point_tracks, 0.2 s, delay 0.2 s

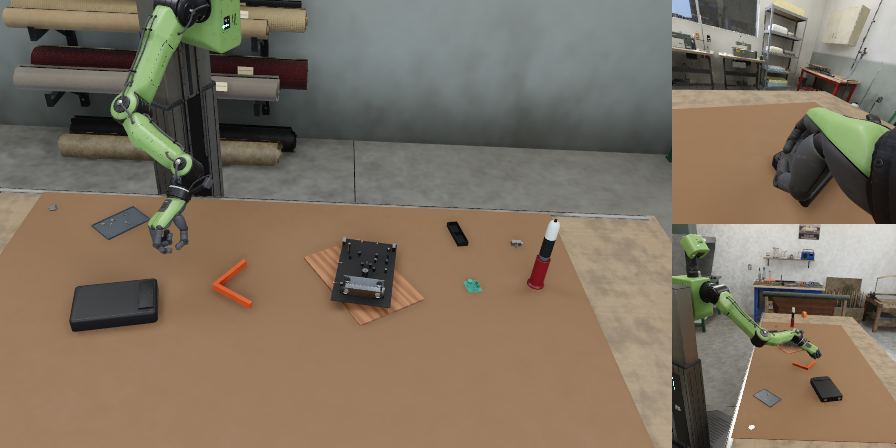R -415 74 1600, 16 96 24, -66 29 -69, 3, tips 18 33 106, 18 60 108, 6 43 74, -10 40 66. Base. Camera 1953, 4 -80 -60
0: (162.4, 206.6, 1.572)
1: (177.0, 250.2, 1.608)
2: (169.3, 253.1, 1.592)
3: (0.018, 0.033, 0.106)
4: (0.018, 0.060, 0.108)
5: (0.006, 0.043, 0.074)
6: (-0.010, 0.040, 0.066)
base: (0.000, 0.000, 0.000)

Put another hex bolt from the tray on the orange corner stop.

0: (155.2, 209.5, 1.640)
1: (167.7, 250.7, 1.684)
2: (160.4, 253.6, 1.668)
3: (0.017, 0.033, 0.106)
